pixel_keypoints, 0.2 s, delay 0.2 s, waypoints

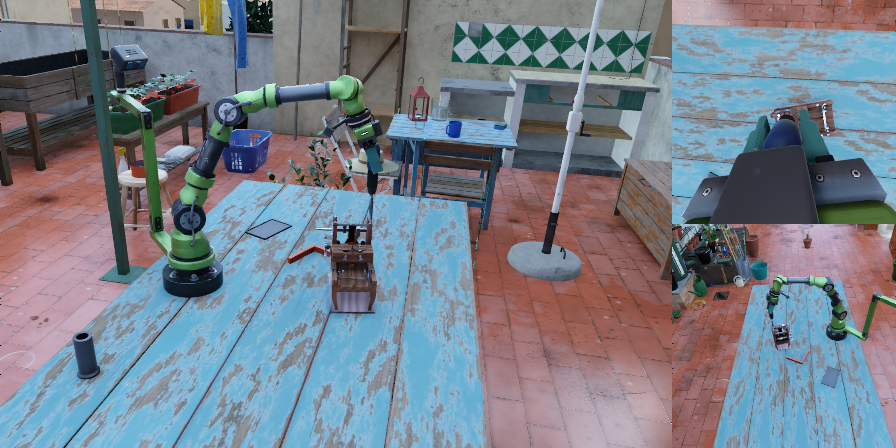R 108 -158 1469, 35 85 39, 5 40 -92, 39. Camera 811, 4 -92 -40

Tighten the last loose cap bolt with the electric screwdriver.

R524352501538412489539415513
